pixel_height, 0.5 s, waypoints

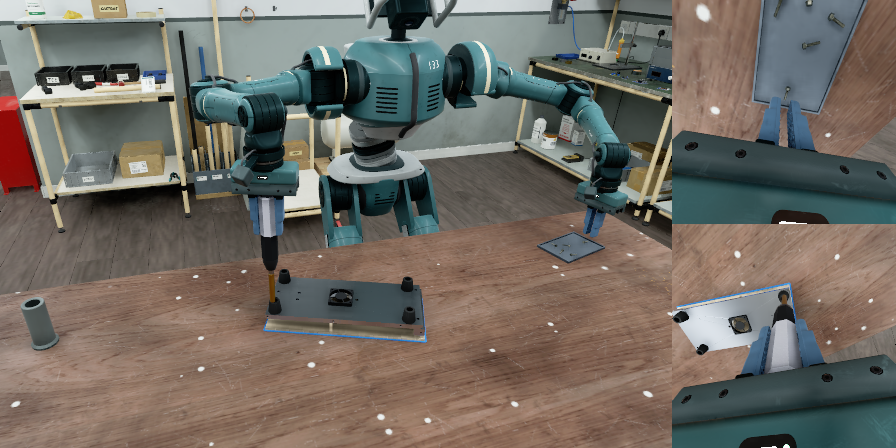R -119 426 795, 0 100 0, -100 0 6, 29. L 676 617 1148, -1 100 -1, -50 0 87, 10. Base. Camera 656, 0 47 89, 100 -1 0

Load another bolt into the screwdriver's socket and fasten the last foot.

R266215251500500500471 L590229039500500500500
